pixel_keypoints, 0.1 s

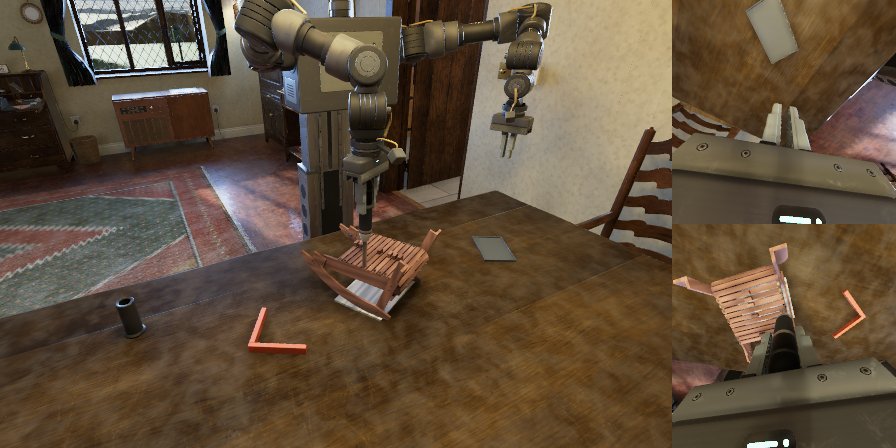R 68 -42 849, 3 89 46, -60 38 -71, 30. L 540 -223 1201, 2 89 46, -73 -31 61, 9. Base. Camera 657, -2 -88 -47

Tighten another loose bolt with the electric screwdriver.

R530396501531470489526475514 L675337499665394497671396502 B500500500
